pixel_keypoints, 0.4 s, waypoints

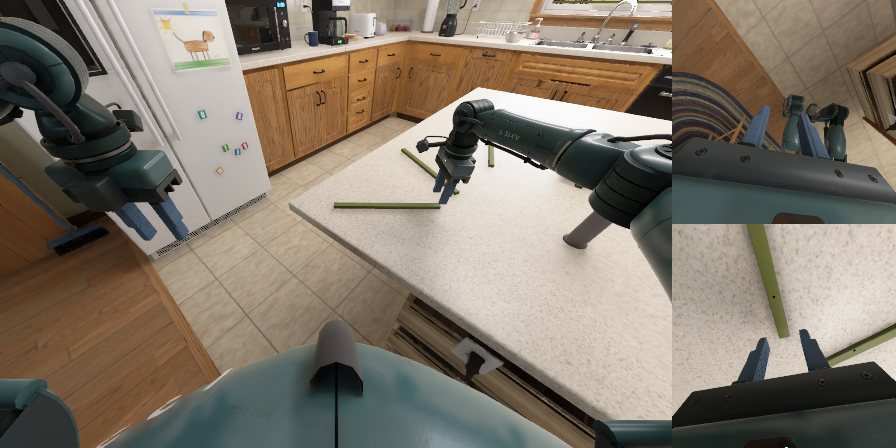R 293 -84 628, 0 71 71, 1 -71 71, 43. L -264 10 342, 1 71 70, 100 -1 0, 40. Base. Head 0 45. Camera 433, 0 -71 -71

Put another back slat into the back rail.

R615415543602478546597461529 B500500500 E499500
